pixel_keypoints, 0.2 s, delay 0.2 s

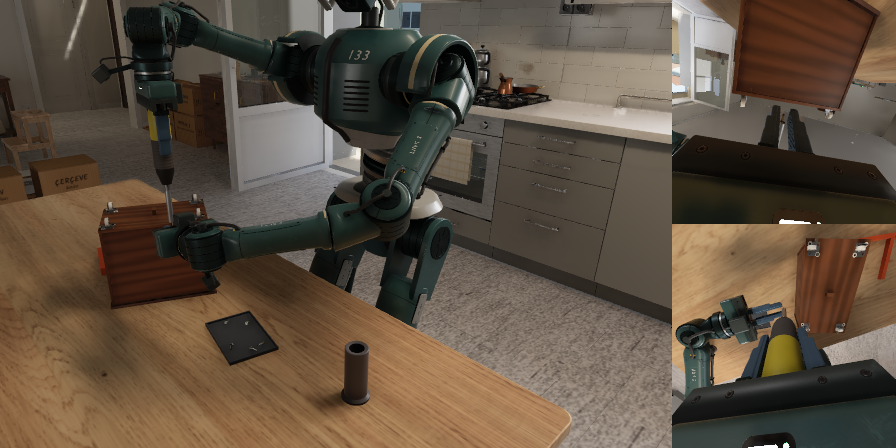R -327 -147 939, -1 93 38, -53 -33 78, 37. L -320 12 990, -52 -14 84, -85 20 -49, 12. Base. Camera 577, 1 -93 -38

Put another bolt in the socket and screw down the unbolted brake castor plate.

R299245509309346524306344494 L369520469344525474358525472 B500500500
